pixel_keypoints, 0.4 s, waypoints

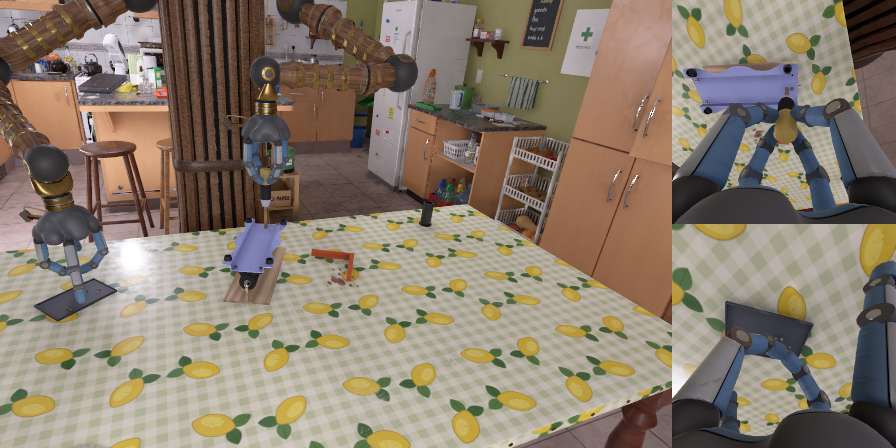R -633 122 1028, -1 90 43, 86 -22 47, 0, tips 0 -7 162, 136 0 166, 0 8 162, -135 0 166. L -198 -134 1192, -5 93 37, -65 -31 69, 24, tips 0 26 177, 22 -2 178, 0 -17 177, -20 -1 178. Base. Camera 1394, 6 -91 -42

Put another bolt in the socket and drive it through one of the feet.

R235498493251564501263559497t500501499i504500497m500498499r500500500 L430369502427429497433433506t497466477i463511473m501527482r537509474 B500500500
